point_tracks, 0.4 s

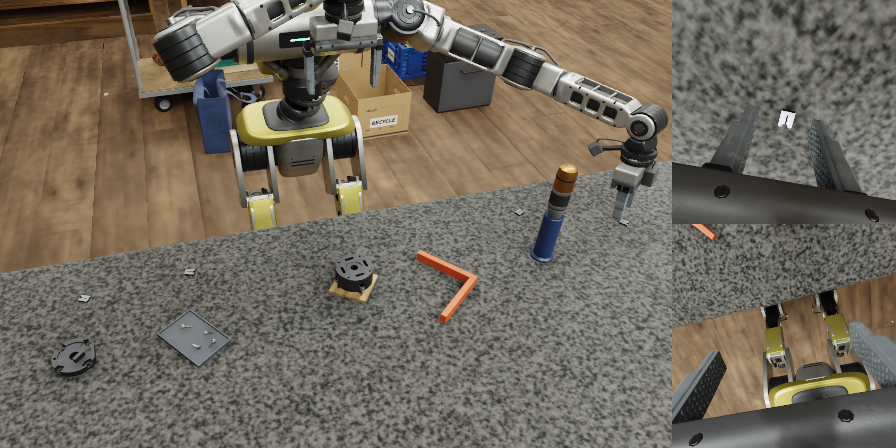R 12 -261 1083, 0 77 64, -97 16 -19, 110. L 639 -37 1302, 6 80 59, 66 -48 58, 46. Base. Camera 842, 1 -77 -64
0: (342.4, 17.6, 1.007)
1: (375.2, 78.0, 1.096)
2: (307.4, 85.9, 1.071)
10: (635.2, 159.6, 1.231)
11: (627.6, 199.7, 1.321)
12: (616.4, 213.3, 1.283)
base: (0.000, 0.000, 0.000)

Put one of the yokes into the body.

10: (632.8, 169.8, 1.250)
11: (623.6, 210.8, 1.334)
12: (616.3, 220.0, 1.308)
